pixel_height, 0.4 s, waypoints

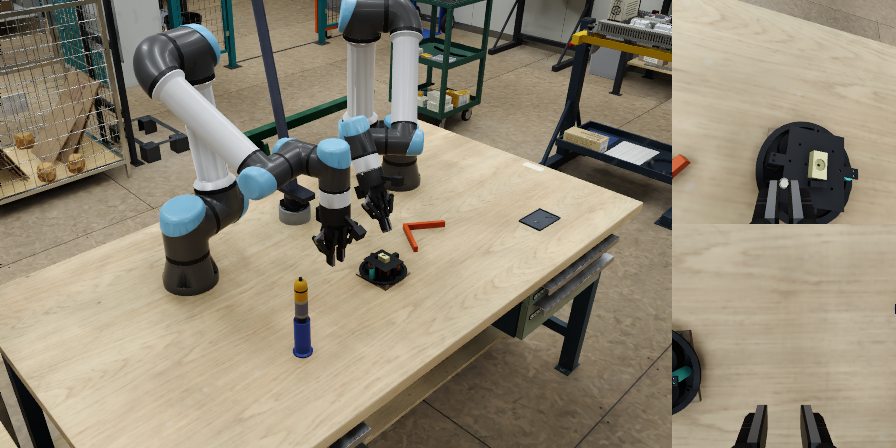R 0 916 1358, 1 100 -2, -74 0 -67, 24. L 135 939 1548, 30 83 -46, -61 -21 -76, 6. Camera 1067, 0 52 85, 100 0 0

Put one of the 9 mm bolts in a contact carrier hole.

R335254151500500500500 L368236092509524490500
